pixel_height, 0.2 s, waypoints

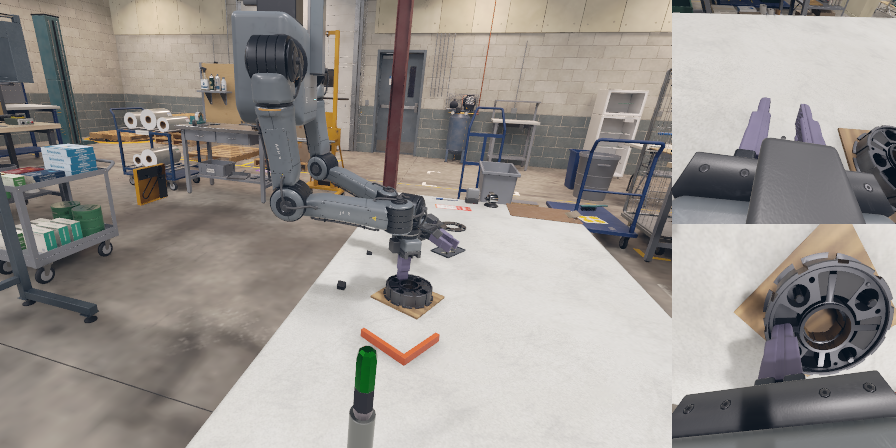R 213 498 959, 0 100 0, 28 0 -96, 0. L 376 441 1058, 64 30 -70, -74 0 -67, 31. Base. Camera 549, 1 34 94, 100 -4 0

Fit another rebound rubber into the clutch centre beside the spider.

R402273053500500499501 L450244108 B500500500
